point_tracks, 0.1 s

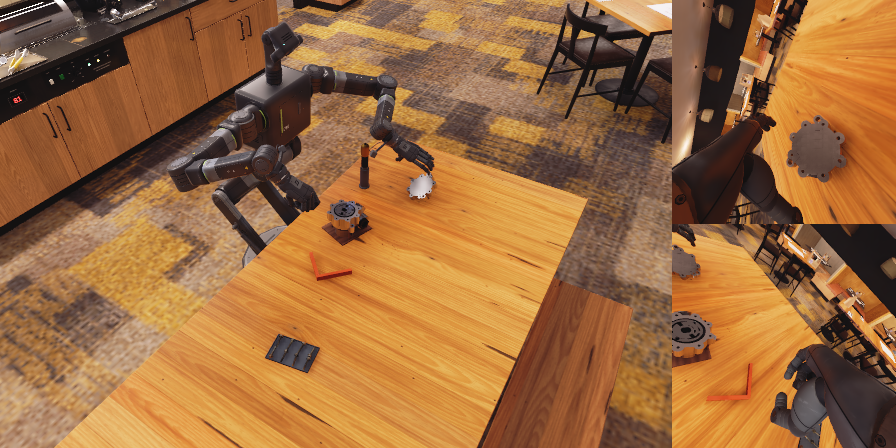R -106 -47 1654, 2 74 67, 97 15 -18, 11, tips 17 29 106, 17 65 108, 6 44 74, -10 40 66, -21 39 60. L 325 -239 2105, 39 46 80, -73 -37 57, 96, tips 15 34 108, 21 -128 109, 4 -129 110, -12 -129 106, -30 -124 85. Base. Camera 1383, -2 -74 -67
0: (300.3, 179.6, 1.574)
1: (298.2, 208.0, 1.657)
2: (307.1, 209.4, 1.652)
3: (0.017, 0.029, 0.106)
4: (0.017, 0.065, 0.108)
5: (0.006, 0.044, 0.074)
6: (-0.010, 0.040, 0.066)
7: (-0.021, 0.039, 0.060)
10: (404.6, 149.2, 2.009)
11: (401.5, 161.5, 2.138)
12: (424.3, 169.9, 2.072)
13: (0.015, 0.034, 0.108)
14: (0.021, -0.128, 0.109)
15: (0.004, -0.129, 0.110)
16: (-0.012, -0.129, 0.106)
17: (-0.030, -0.124, 0.085)
base: (0.000, 0.000, 0.000)

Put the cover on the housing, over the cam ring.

0: (300.3, 179.7, 1.574)
1: (298.2, 208.2, 1.657)
2: (307.1, 209.5, 1.652)
7: (-0.021, 0.039, 0.059)
10: (402.4, 160.5, 2.015)
11: (402.4, 174.1, 2.141)
12: (424.8, 180.2, 2.065)
